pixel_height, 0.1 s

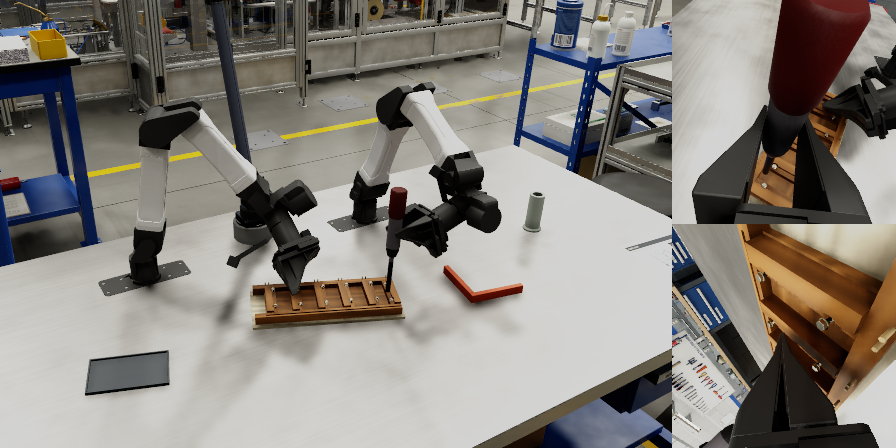R -72 828 1232, 47 58 -67, -20 81 56, 0. L 138 676 1231, -81 30 -51, -53 3 85, 29. Camera 873, 1 48 88, 100 -2 0

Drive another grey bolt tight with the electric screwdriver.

R292289044500500500500 L395223209499500501490
